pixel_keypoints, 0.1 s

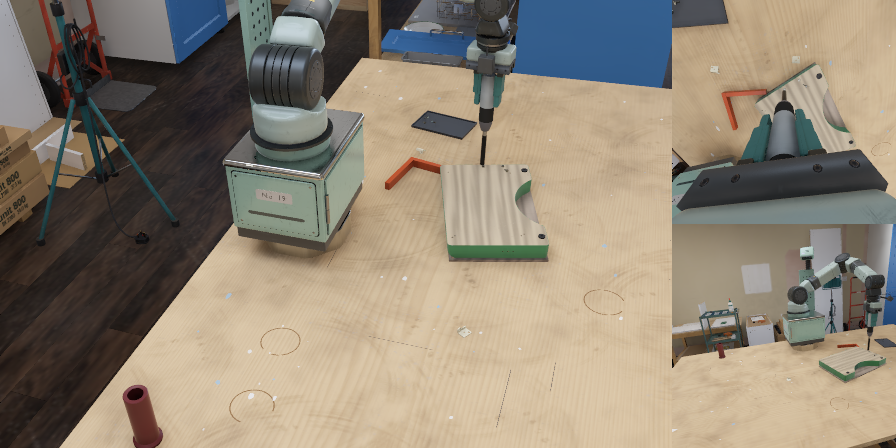R 334 -276 1678, 4 81 58, 90 22 -37, 32. Camera 1749, -5 -81 -58

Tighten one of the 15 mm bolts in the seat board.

R655234503646310499655312506
